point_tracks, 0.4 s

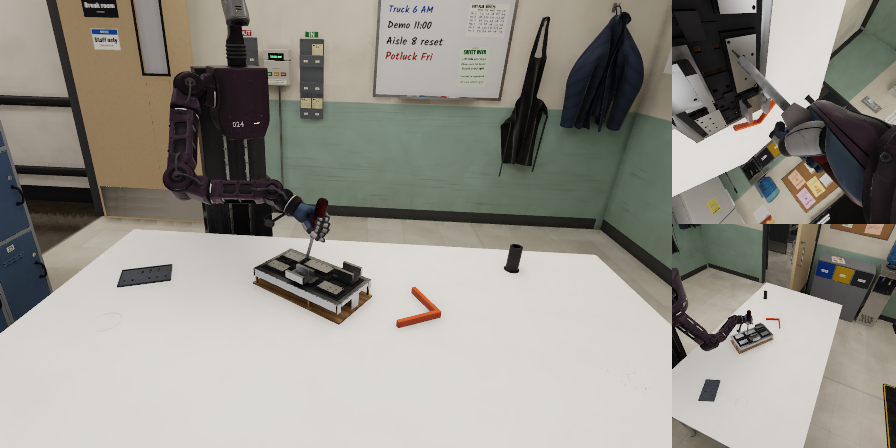R -31 36 1130, 51 56 -65, 69 18 70, 0, tips 31 53 86, 16 28 63, 5 27 63, -7 23 60, -17 22 60. Base. Camera 671, 2 -91 -41
0: (303.9, 212.5, 1.208)
1: (321.3, 235.3, 1.123)
2: (326.4, 236.5, 1.137)
3: (0.031, 0.053, 0.086)
4: (0.016, 0.028, 0.063)
5: (0.005, 0.027, 0.063)
6: (-0.007, 0.023, 0.060)
7: (-0.017, 0.022, 0.060)
base: (0.000, 0.000, 0.000)

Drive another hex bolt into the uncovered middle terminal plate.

0: (302.9, 213.2, 1.210)
1: (320.3, 236.3, 1.126)
2: (325.4, 237.3, 1.140)
3: (0.029, 0.063, 0.080)
4: (0.017, 0.038, 0.045)
5: (0.005, 0.036, 0.046)
6: (-0.009, 0.035, 0.041)
7: (-0.018, 0.034, 0.038)
